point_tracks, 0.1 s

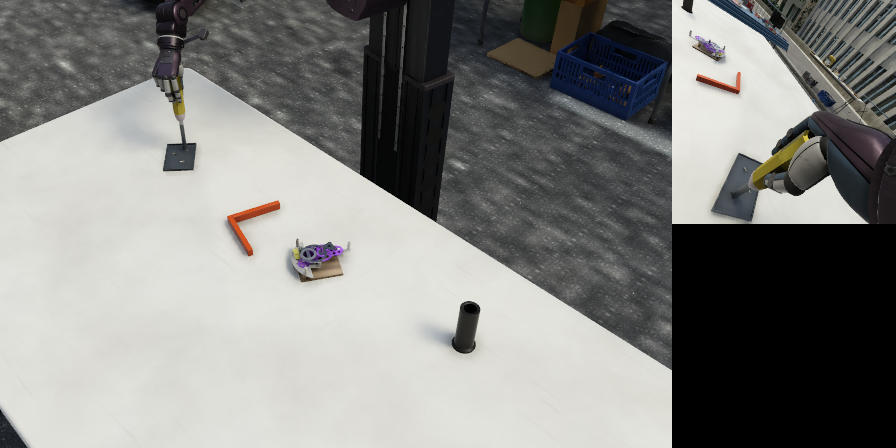R -397 -317 1847, 5 82 57, -13 57 -81, 21, tips 12 13 104, 19 45 106, 5 47 105, -8 36 47, -18 35 42. Base. Camera 1164, 1 -75 -66
0: (167.6, 50.6, 1.779)
1: (178.8, 92.9, 1.863)
2: (173.8, 99.9, 1.830)
3: (0.012, 0.013, 0.104)
4: (0.019, 0.045, 0.106)
5: (0.005, 0.047, 0.105)
6: (-0.008, 0.036, 0.047)
7: (-0.018, 0.035, 0.042)
base: (0.000, 0.000, 0.000)

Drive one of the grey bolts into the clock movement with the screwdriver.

0: (167.9, 50.6, 1.778)
1: (178.2, 94.1, 1.857)
2: (174.9, 98.6, 1.835)
3: (0.012, 0.026, 0.102)
4: (0.019, 0.041, 0.104)
5: (0.005, 0.039, 0.101)
7: (-0.018, 0.034, 0.043)
